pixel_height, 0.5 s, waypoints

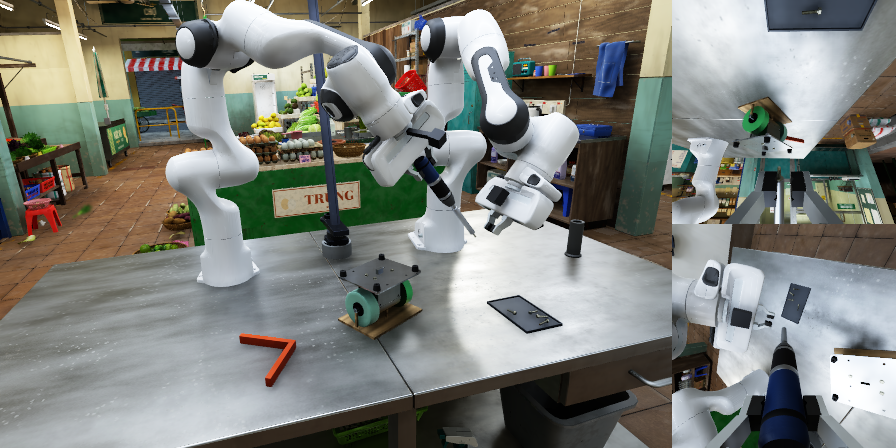R 179 171 889, 59 80 15, -65 58 -49, 31. L 348 326 928, -58 80 -15, 26 1 -97, 11. Camera 541, -1 31 95, 100 5 0

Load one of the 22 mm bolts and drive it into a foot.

R393164370487500549469 L523261133519483455500
